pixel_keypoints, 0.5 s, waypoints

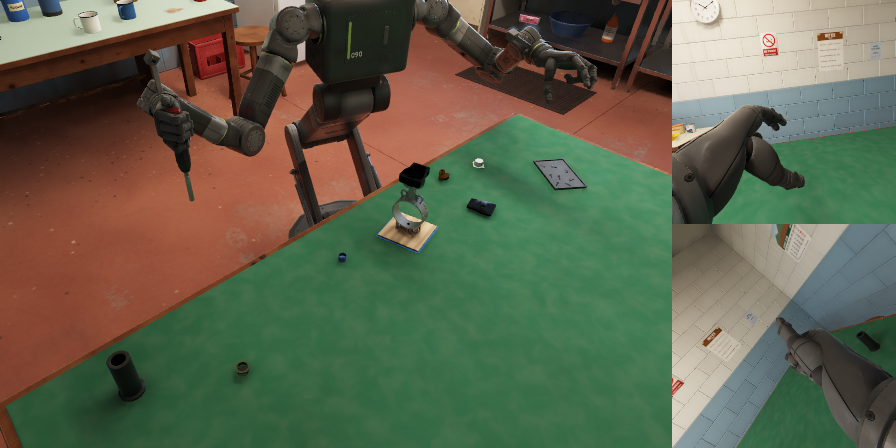R -262 -204 975, 93 18 -32, -37 50 -78, 0, tips 65 95 80, 22 50 78, 5 47 76, -12 45 75, -30 52 77. L 585 -336 1257, 2 97 -24, -64 19 74, 84, tips 15 3 125, 24 -96 125, 6 -97 125, -10 -40 66, -21 -39 60. Base. Camera 835, 0 -77 -64

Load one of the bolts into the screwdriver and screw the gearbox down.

R317333500370341502362347497t499500500i500500498m500500497r500499498l500500500 L723238500711311498748289502t500500500i500500500m500500500r500500500l500500500 B485587458
